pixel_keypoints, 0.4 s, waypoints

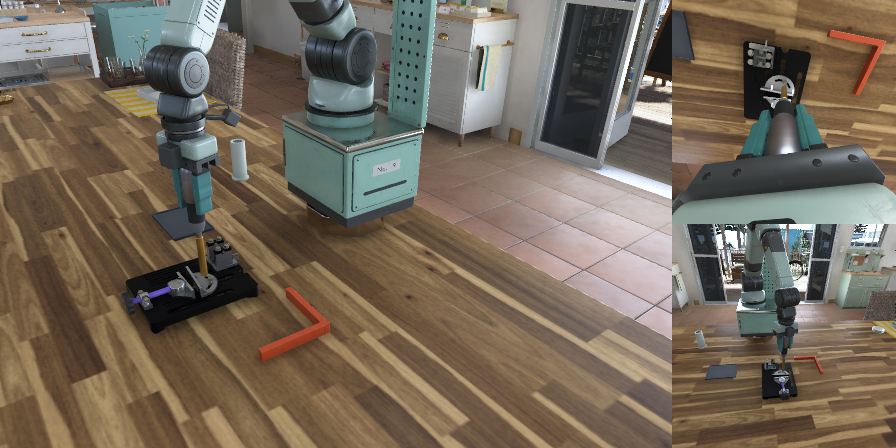R -243 -37 937, 0 88 47, 81 28 -51, 34. Camera 613, 1 -88 -47

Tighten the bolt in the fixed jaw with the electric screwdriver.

R353372487357467484366473503
